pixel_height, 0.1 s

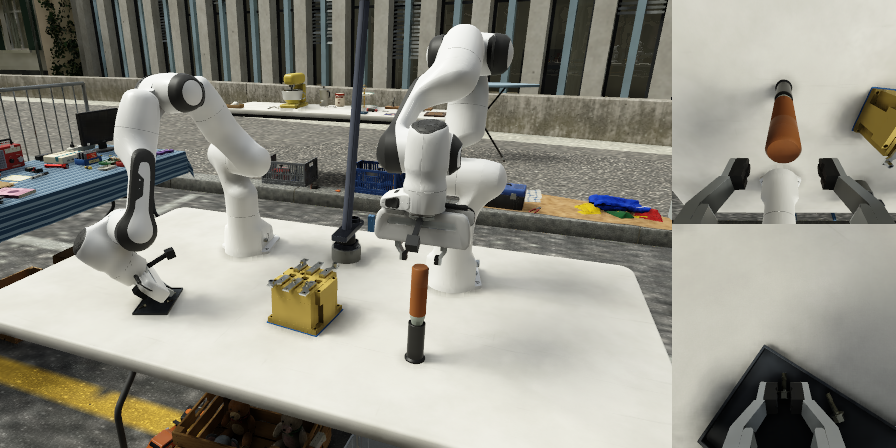R -489 669 1260, 60 71 38, 53 0 -85, 11. L 181 430 960, 0 100 0, -93 0 36, 60. Camera 689, 0 35 94, 100 0 0

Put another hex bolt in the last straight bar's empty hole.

R167287027500500500489 L420255259
